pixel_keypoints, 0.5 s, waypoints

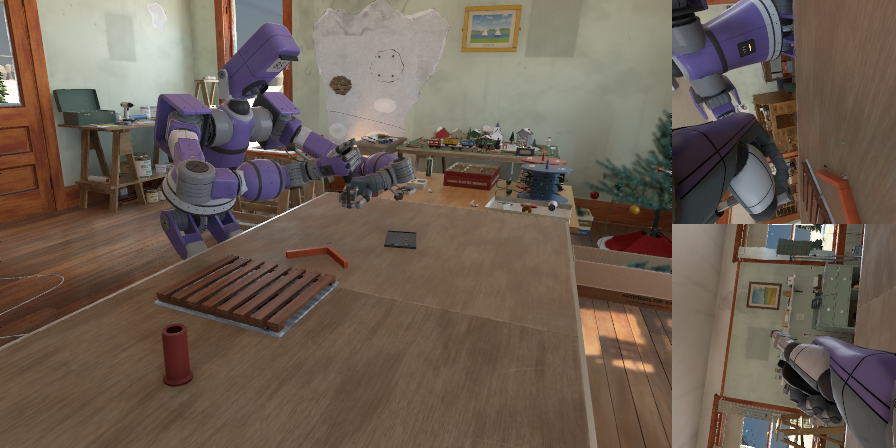R 73 -224 1324, 79 -58 21, 49 38 -78, 0, tips 66 95 79, 21 34 77, 5 29 64, -11 28 61. L 36 -49 1402, -42 67 -61, 90 20 -39, 0, tips 17 -42 106, 19 -50 108, 7 -44 66, -10 -42 58. Base. Camera 1237, 2 -96 -29

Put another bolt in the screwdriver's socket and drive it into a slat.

R491412496523375496526378496t498501500i500500496m500502497r500501498 L526437500514475500508473500t502492495i501507496m500500500r500500499
